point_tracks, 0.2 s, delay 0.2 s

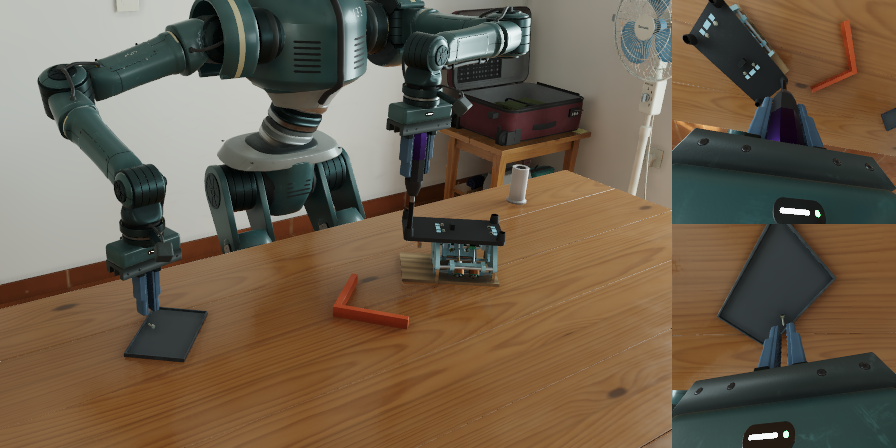R -309 132 1262, -4 91 41, -68 27 -68, 10. L 142 -101 1390, -5 91 40, -82 19 -54, 32. Base. Camera 688, 4 -91 -40
0: (142.4, 237.6, 1.212)
1: (154.4, 300.6, 1.272)
2: (139.1, 306.9, 1.251)
10: (420.0, 102.0, 1.341)
11: (402.6, 169.1, 1.376)
12: (424.8, 164.6, 1.404)
base: (0.000, 0.000, 0.000)

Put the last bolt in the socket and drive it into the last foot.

0: (147.0, 246.9, 1.211)
1: (158.9, 309.5, 1.270)
2: (143.5, 315.9, 1.250)
10: (419.9, 101.9, 1.341)
11: (409.6, 167.6, 1.385)
12: (418.2, 165.8, 1.395)
